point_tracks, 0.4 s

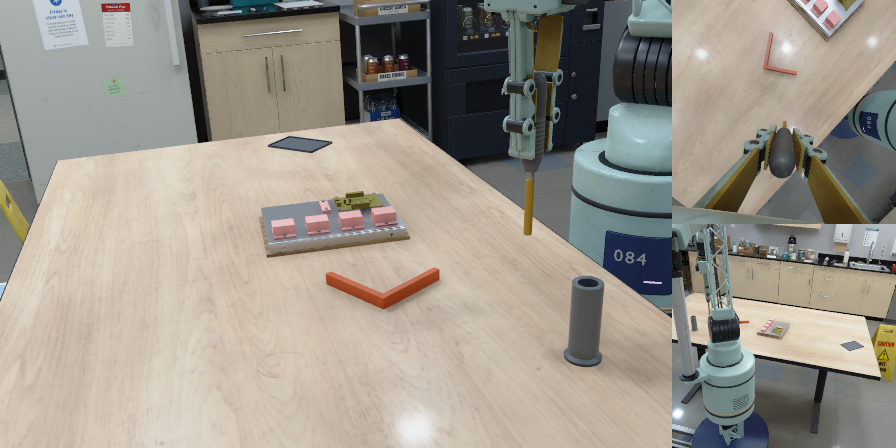R 257 -116 967, 6 92 39, 70 -31 65, 31. Base. Camera 550, -6 -92 -38
0: (534.6, 41.9, 0.921)
1: (520.0, 139.2, 0.950)
2: (540.2, 130.1, 0.983)
base: (0.000, 0.000, 0.000)

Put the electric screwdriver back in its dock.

0: (585.7, 44.2, 0.843)
1: (575.8, 147.6, 0.879)
2: (583.9, 143.6, 0.893)
